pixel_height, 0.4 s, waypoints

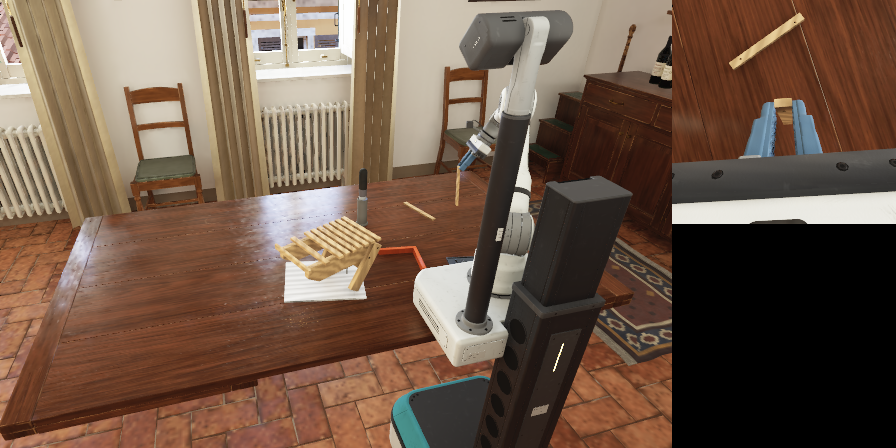R 494 692 1629, -55 84 -3, -5 0 100, 15. Base. Camera 874, 0 50 86, 100 0 0

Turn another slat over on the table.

R466169169499500533496 B500500500
